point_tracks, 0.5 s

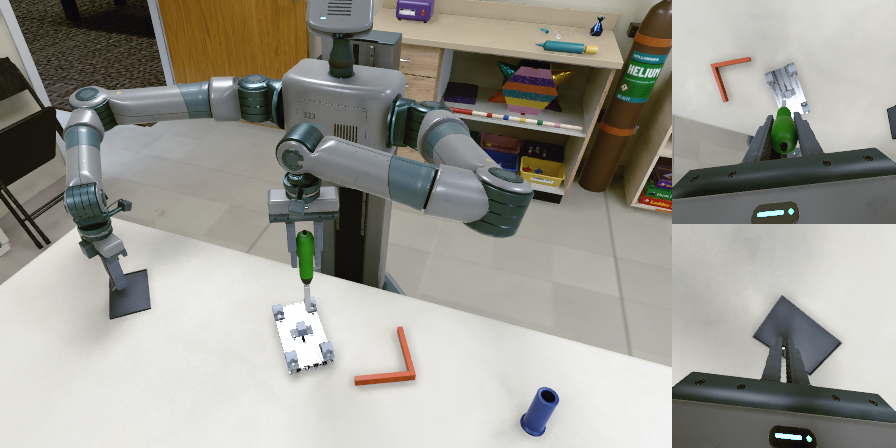R -558 151 1180, -1 78 63, 76 41 -50, 8. L -62 73 947, -1 78 63, -100 5 -8, 36. Base. Camera 889, 1 -78 -63
0: (103.7, 246.8, 1.105)
1: (115.2, 279.0, 1.187)
2: (121.0, 284.2, 1.173)
10: (302.8, 212.3, 0.872)
11: (291.2, 259.2, 0.945)
12: (318.4, 257.7, 0.949)
base: (0.000, 0.000, 0.000)

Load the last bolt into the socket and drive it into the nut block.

0: (108.5, 243.4, 1.100)
1: (122.7, 275.9, 1.182)
2: (123.0, 281.2, 1.168)
10: (303.0, 211.9, 0.871)
11: (293.5, 258.7, 0.945)
12: (316.1, 257.5, 0.948)
